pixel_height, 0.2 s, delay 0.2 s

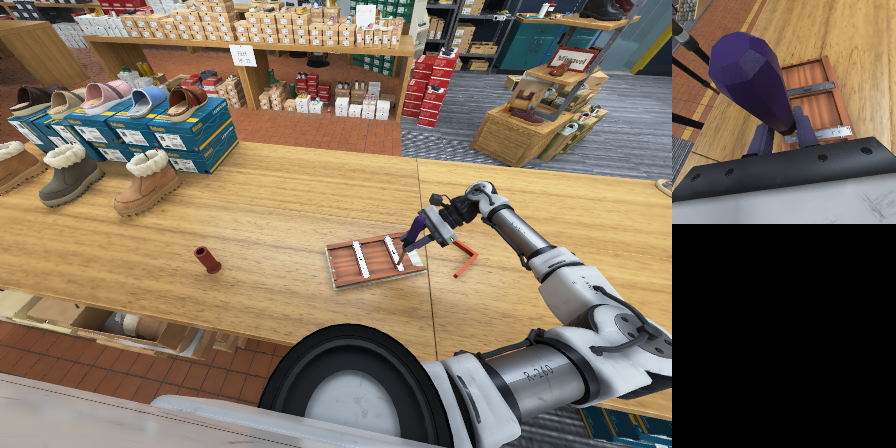R 208 538 378, -74 64 -19, -24 0 97, 27. Base. Head 9 50. Camera 694, 0 77 64, 100 0 0

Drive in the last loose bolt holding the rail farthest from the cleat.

R406243156500500500473 B500500500
